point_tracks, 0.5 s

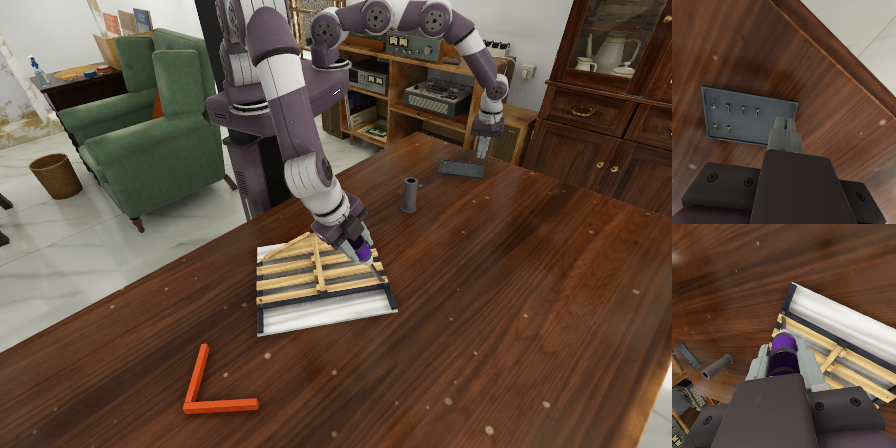R 47 48 735, 41 57 71, -66 73 -20, 35. L 497 -242 1220, 6 76 64, 93 19 -31, 2. Base. Camera 1423, -5 -78 -63
0: (333.7, 211.7, 0.649)
1: (366.1, 236.4, 0.740)
2: (349.1, 256.0, 0.729)
10: (488.0, 119.0, 1.143)
11: (483.7, 152.7, 1.216)
12: (477.0, 151.9, 1.223)
base: (0.000, 0.000, 0.000)

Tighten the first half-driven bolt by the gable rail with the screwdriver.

0: (336.0, 192.4, 0.622)
1: (362.3, 227.9, 0.710)
2: (355.7, 235.1, 0.705)
10: (488.1, 119.0, 1.143)
11: (483.5, 152.8, 1.217)
12: (477.3, 152.0, 1.223)
